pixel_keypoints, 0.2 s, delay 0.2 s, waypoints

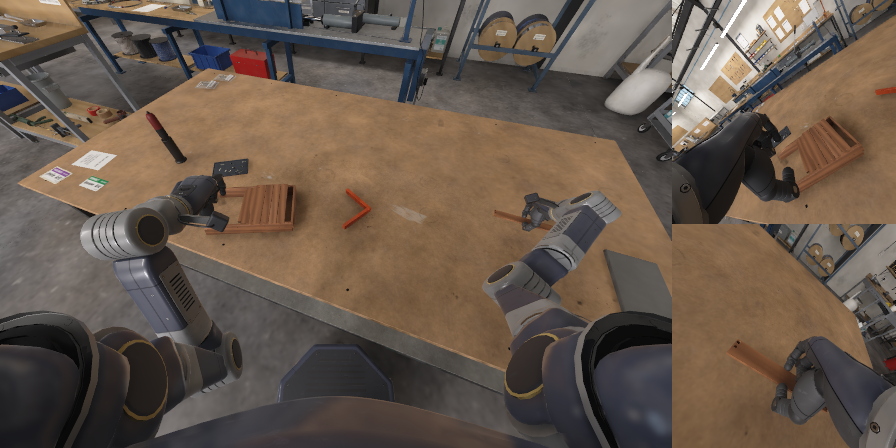R 628 -5 752, 0 57 82, 42 -74 52, 11, tips 17 29 106, 18 66 107, 6 45 62, -10 43 56, -21 42 51. L -270 -43 536, 0 26 97, 0 97 -26, 27, tips 16 -18 106, 16 -76 107, 6 -44 74, -10 -40 66, -21 -39 60. Base. Head 0 55. Camera 669, 0 -57 -82

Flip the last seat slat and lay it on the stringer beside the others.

R712460492684499497683492490t501512494i501489495m500500500r500500500l500500500 L356440500386483501388460498t500500501i499500500m500500500r500500500l500500500 B500501500 E498501
